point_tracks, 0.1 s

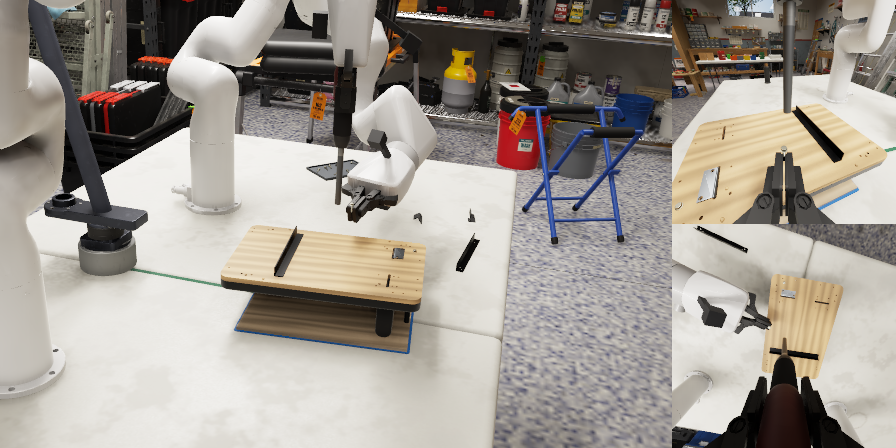R 14 -200 1075, -6 91 41, 0 41 -91, 34. L 38 -28 1214, -48 54 -69, -87 -24 42, 2. Camera 610, 5 -91 -40
0: (349.9, 11.3, 1.026)
1: (344.1, 88.2, 1.099)
2: (344.6, 96.5, 1.050)
10: (386.9, 172.5, 1.297)
11: (351.5, 205.3, 1.219)
12: (362.8, 208.2, 1.210)

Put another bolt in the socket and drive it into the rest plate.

0: (350.1, 10.6, 1.026)
1: (344.4, 90.1, 1.083)
2: (344.6, 93.2, 1.065)
10: (382.2, 181.1, 1.276)
11: (345.2, 211.8, 1.195)
12: (355.5, 214.6, 1.186)
